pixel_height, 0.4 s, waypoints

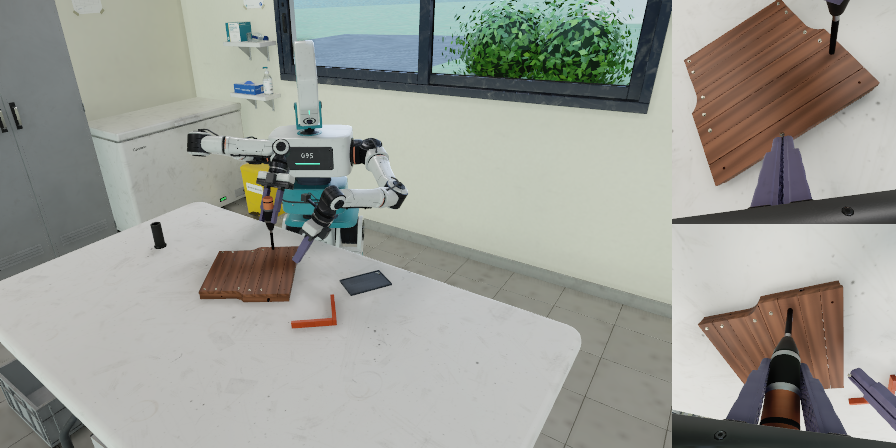R -272 714 1535, -22 84 -50, 92 0 -39, 36. L -163 794 1388, -51 86 9, 41 15 90, 2. Base. Camera 875, -2 44 90, 100 4 0

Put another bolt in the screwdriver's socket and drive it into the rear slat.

R267219156500500500464 L267254085517481523498 B500500500
